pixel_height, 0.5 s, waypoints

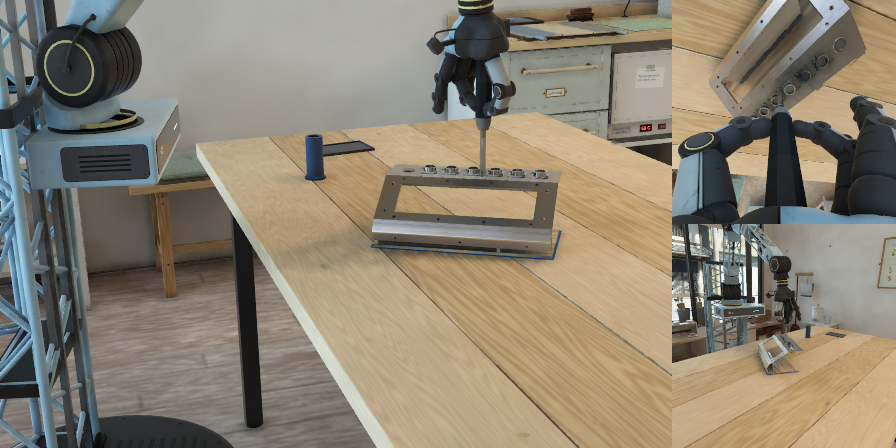R 247 353 1734, 8 99 10, -47 -5 88, 21, tips 0 -26 158, 30 95 177, 0 19 160, -30 95 176. Camera 579, -1 31 95, 100 3 0

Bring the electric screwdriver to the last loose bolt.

R480109227500500500485t500512495i500500500m500480488r500500500
